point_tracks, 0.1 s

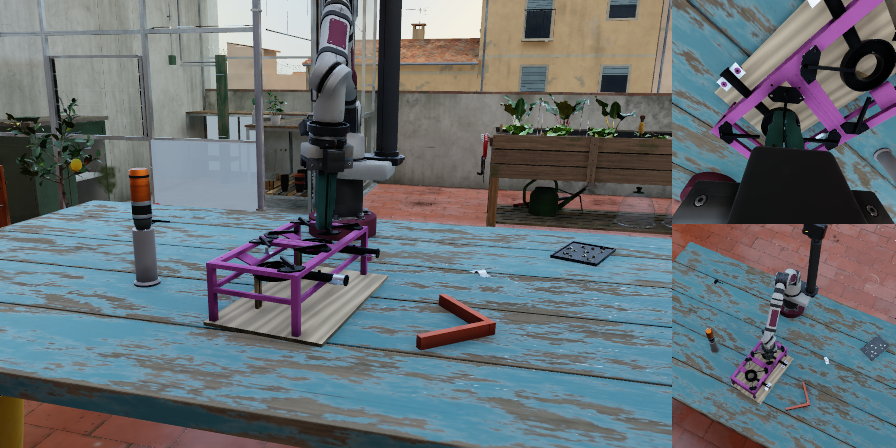R -21 -4 989, -5 94 33, -92 8 -38, 2. Camera 364, 1 -97 -24
0: (326.0, 153.2, 0.950)
1: (328.8, 220.5, 0.993)
2: (316.9, 221.5, 0.985)

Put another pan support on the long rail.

0: (327.3, 153.5, 0.950)
1: (329.6, 220.8, 0.993)
2: (318.9, 221.7, 0.985)
